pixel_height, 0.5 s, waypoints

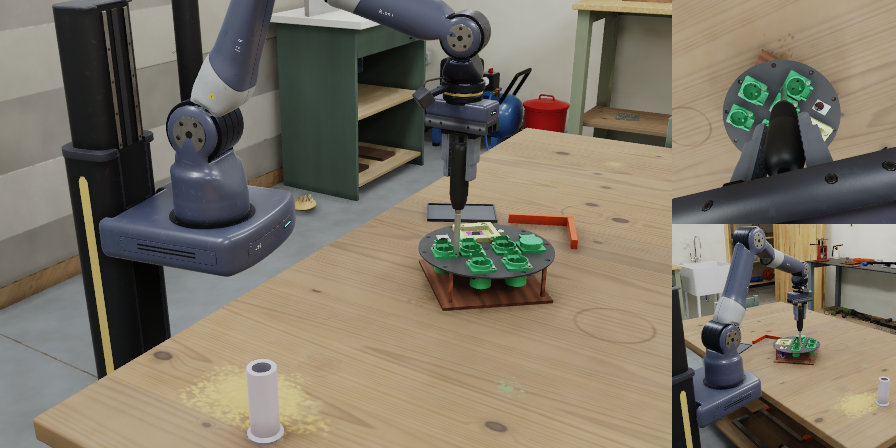R 196 430 1287, 0 100 0, -79 0 62, 31. Base. Camera 652, -1 38 93, 100 2 0

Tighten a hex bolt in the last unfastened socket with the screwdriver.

R458173215500500500469 B500500500
